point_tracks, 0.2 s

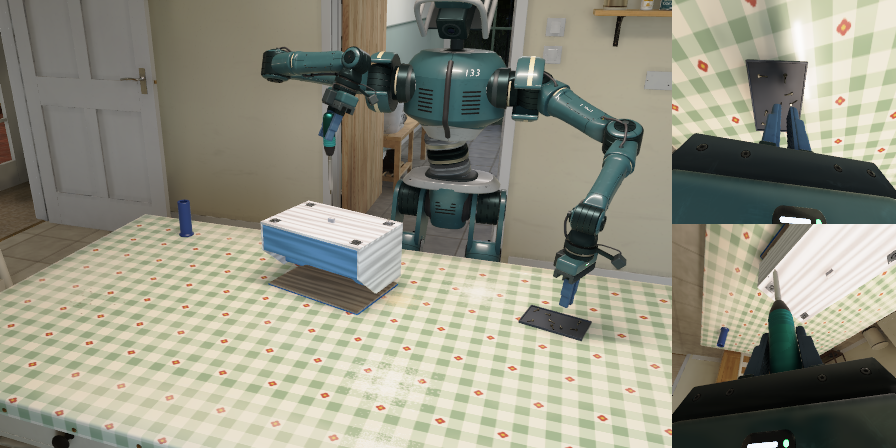R -26 -241 1637, -39 91 18, 40 34 -85, 34. L 538 178 1417, -6 90 42, -72 26 -65, 10. Base. Camera 757, 0 -93 -36
0: (342.7, 91.3, 1.616)
1: (321.6, 131.3, 1.660)
2: (329.3, 135.5, 1.614)
10: (577.4, 253.9, 1.366)
11: (562.6, 301.5, 1.408)
12: (568.7, 297.1, 1.427)
base: (0.000, 0.000, 0.000)

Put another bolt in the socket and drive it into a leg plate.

0: (336.4, 94.8, 1.627)
1: (317.3, 135.3, 1.660)
2: (319.8, 137.0, 1.641)
10: (579.0, 263.4, 1.372)
11: (568.6, 312.3, 1.407)
12: (572.4, 307.1, 1.429)
